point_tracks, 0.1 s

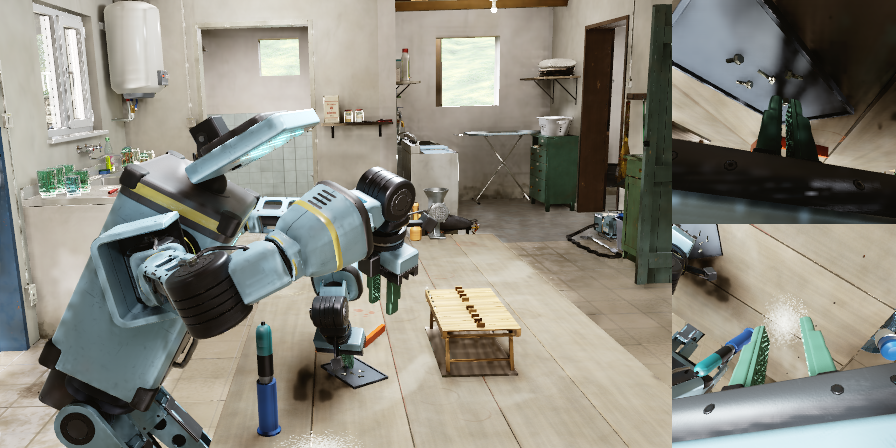R 81 132 1098, 2 86 52, 65 38 -65, 32. L 28 334 1543, 19 68 70, -96 -3 29, 6. Base. Camera 1416, -3 -98 -20
0: (383.4, 241.0, 1.036)
1: (371.7, 293.2, 1.115)
2: (393.0, 307.0, 1.081)
10: (337.0, 333.4, 1.459)
11: (341.2, 361.0, 1.547)
12: (351.7, 361.9, 1.540)
base: (0.000, 0.000, 0.000)

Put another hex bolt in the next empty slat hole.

0: (383.4, 240.9, 1.037)
1: (371.7, 293.0, 1.116)
2: (393.0, 306.8, 1.082)
10: (337.7, 327.4, 1.456)
11: (343.2, 355.6, 1.543)
12: (351.3, 356.3, 1.538)
